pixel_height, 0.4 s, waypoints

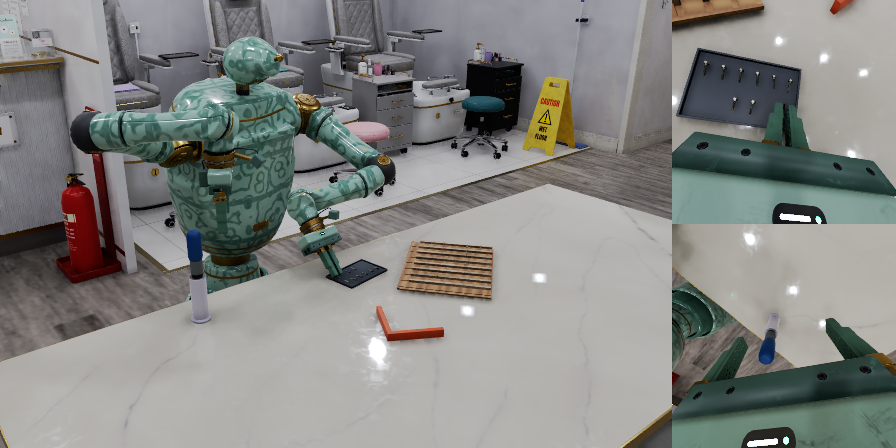R -249 534 1357, 0 100 0, 12 0 -99, 110. L -5 797 1622, 45 75 -47, -72 0 -69, 6. Base. Camera 816, 0 38 93, 100 0 0

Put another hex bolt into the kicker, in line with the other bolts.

R223217281500500500500 L335265035500500500494
